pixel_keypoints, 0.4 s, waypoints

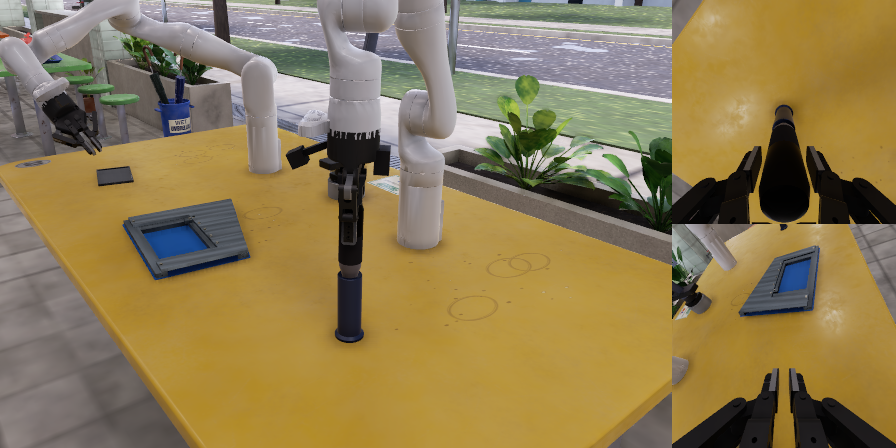R -627 -203 1475, 66 75 -5, -69 58 -43, 11. L 23 -2 868, -2 92 39, 13 -38 91, 49. Camera 536, 0 -92 -39

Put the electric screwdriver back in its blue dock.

R227329500 L516378499516480502512509495
